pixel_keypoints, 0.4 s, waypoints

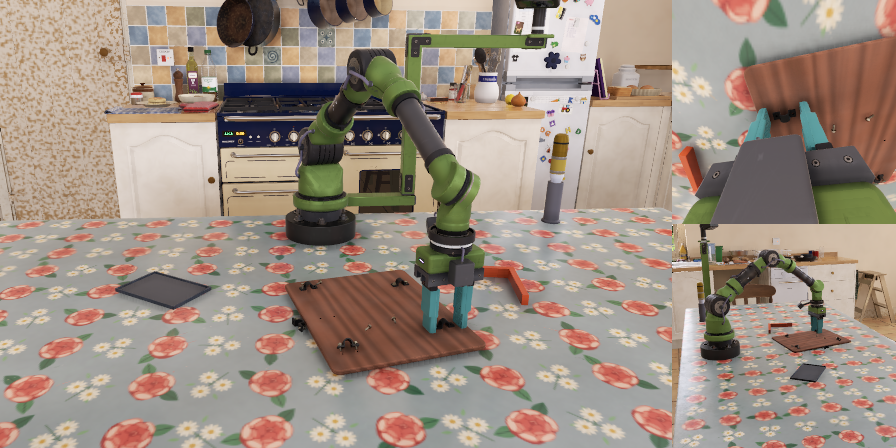R 173 153 870, -1 95 31, -95 9 -30, 44. Camera 433, 1 -95 -31

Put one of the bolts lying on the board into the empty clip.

R614516492626620493590627493
